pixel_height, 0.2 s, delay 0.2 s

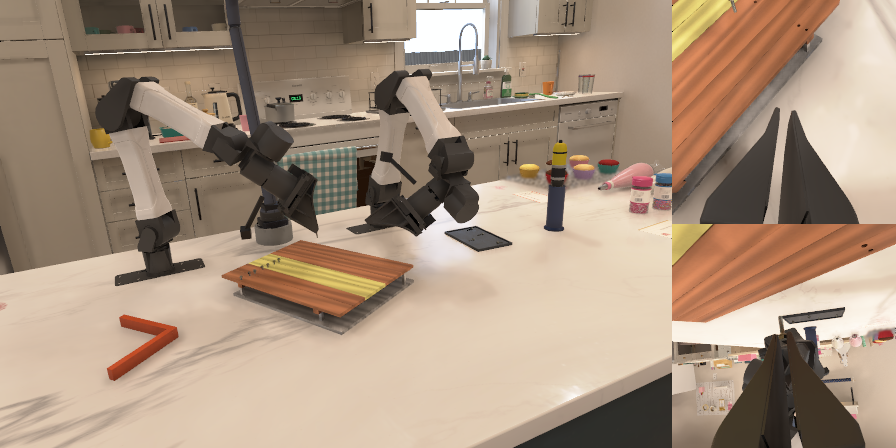R -71 311 962, 76 63 16, -25 6 97, 6. L 57 313 1010, -82 58 -6, 12 26 96, 8. Camera 412, -2 30 95, 100 7 0

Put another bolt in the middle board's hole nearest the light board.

R285237086500480514497 L379221084465528484501
